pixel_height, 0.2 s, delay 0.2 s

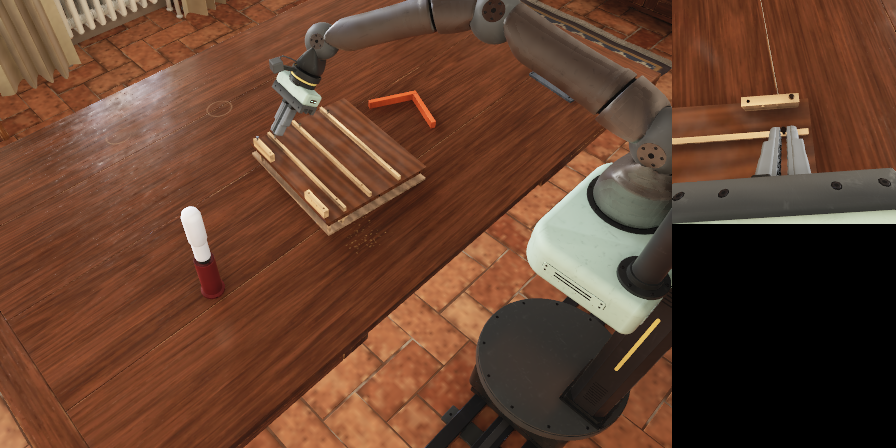R -136 883 1013, -47 82 -32, -60 -3 80, 6. Base. Camera 963, 0 77 63, 100 0 0

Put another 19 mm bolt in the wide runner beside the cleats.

R278127078500500500494 B500500500
